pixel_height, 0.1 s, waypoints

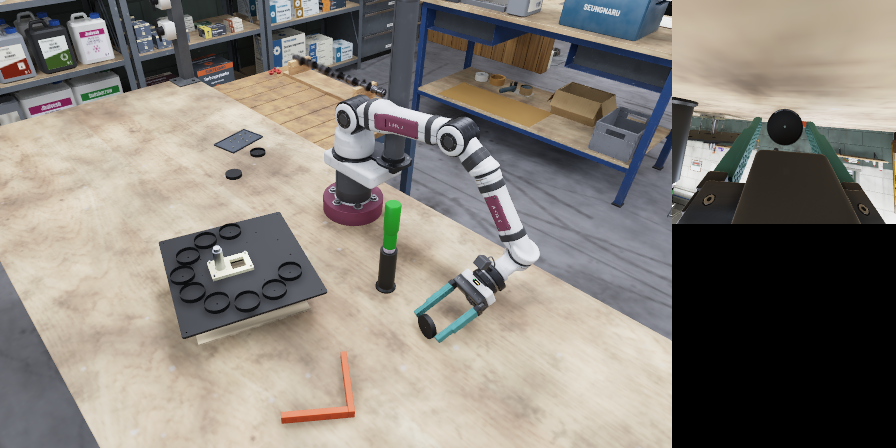R 203 782 673, -80 46 -40, 45 0 -89, 64. Camera 810, 0 61 79, 100 -1 0

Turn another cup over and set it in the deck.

R429323026500499501495
